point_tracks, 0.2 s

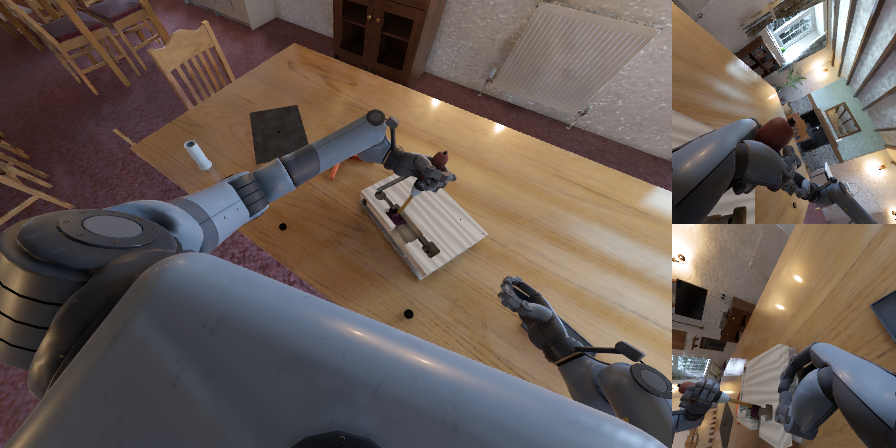R 378 135 523, -75 -59 30, 55 -28 79, 0, tips 18 39 107, 24 50 109, 6 43 72, -13 41 64. L 254 -81 529, 34 79 -51, -91 15 -38, 0, tips 39 -59 104, 24 -36 71, 6 -36 70, -12 -32 64. Base. Head 21 62. Camera 647, 0 -47 -88
0: (554.3, 320.0, 0.486)
1: (500.1, 284.3, 0.515)
2: (499.9, 280.0, 0.531)
3: (0.018, 0.039, 0.107)
4: (0.024, 0.050, 0.109)
5: (0.006, 0.043, 0.072)
6: (-0.013, 0.041, 0.064)
10: (417.5, 154.8, 0.590)
11: (441.3, 188.3, 0.525)
12: (447.7, 187.5, 0.533)
13: (0.039, -0.059, 0.104)
14: (0.024, -0.036, 0.071)
15: (0.006, -0.036, 0.070)
16: (-0.012, -0.032, 0.064)
base: (0.000, 0.000, 0.000)
head: (0.366, 1.086)

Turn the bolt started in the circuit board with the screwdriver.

0: (554.2, 320.0, 0.486)
1: (500.0, 284.2, 0.515)
2: (499.8, 280.0, 0.531)
3: (0.018, 0.040, 0.107)
4: (0.024, 0.050, 0.108)
10: (415.8, 155.5, 0.589)
11: (439.8, 189.1, 0.525)
12: (446.3, 188.1, 0.532)
13: (0.036, -0.064, 0.102)
14: (0.023, -0.043, 0.056)
15: (0.008, -0.045, 0.057)
16: (-0.012, -0.044, 0.053)
